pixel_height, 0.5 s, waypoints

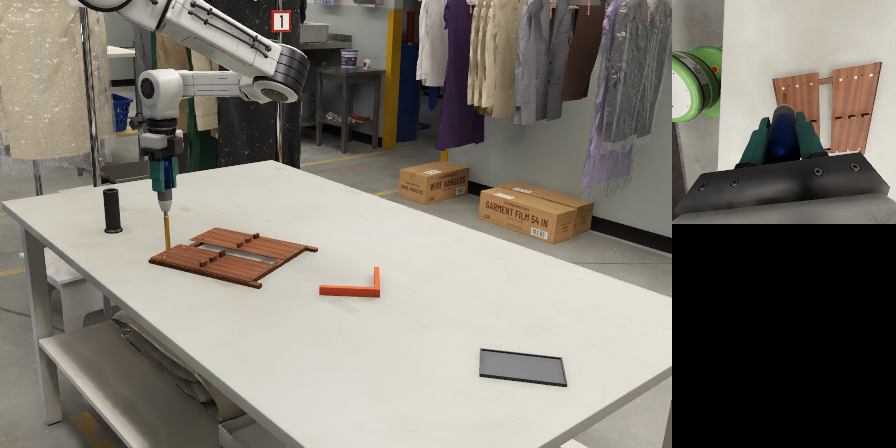R -385 451 1609, 0 100 0, 42 0 91, 34. Base. Camera 644, 1 32 95, 100 -3 0

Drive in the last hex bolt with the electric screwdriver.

R163184191500500500466 B500500500
